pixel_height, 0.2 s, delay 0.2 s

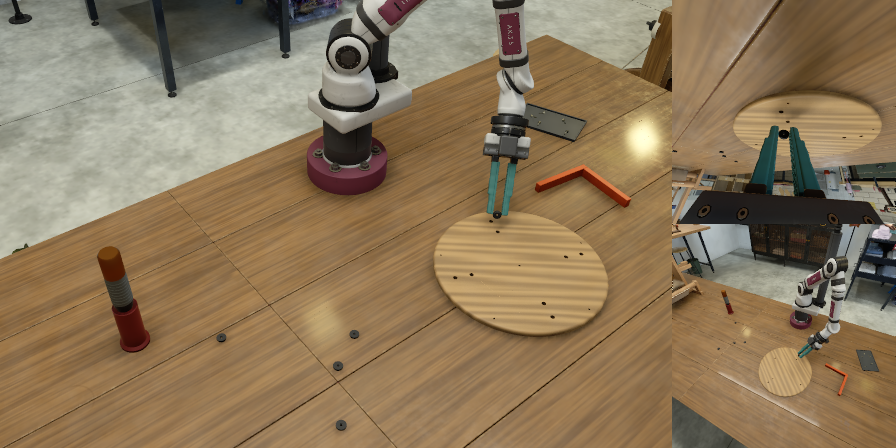R 312 818 961, -12 77 -62, 98 0 -19, 15. Camera 867, 0 67 75, 100 -1 0

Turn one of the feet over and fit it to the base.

R504210035479504504497
